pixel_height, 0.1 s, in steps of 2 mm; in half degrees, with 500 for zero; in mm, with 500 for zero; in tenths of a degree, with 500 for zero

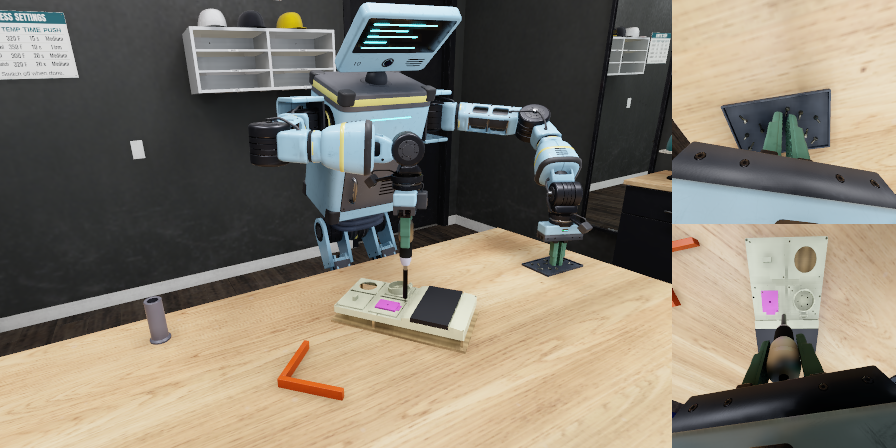R 146 326 860, -1 100 -1, 26 1 97, 34. L 637 509 1100, 0 100 0, -100 0 -1, 7. Base. Camera 1294, -2 31 95, 100 5 0

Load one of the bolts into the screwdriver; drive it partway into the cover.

R404238484500500500466 L555261391500500500501 B500500500
